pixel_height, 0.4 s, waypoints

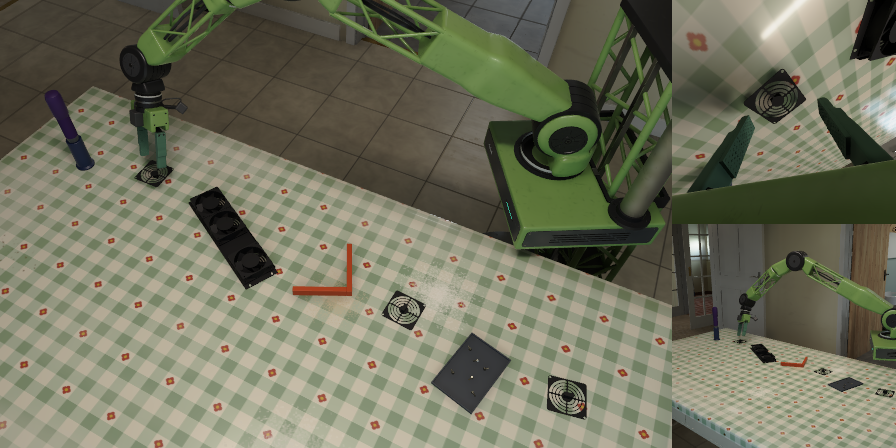R -467 1025 1038, -8 91 -40, 66 -25 -71, 86. Base. Camera 1084, 0 78 63, 100 0 0

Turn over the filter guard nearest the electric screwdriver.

R153158049503461533499 B500500500
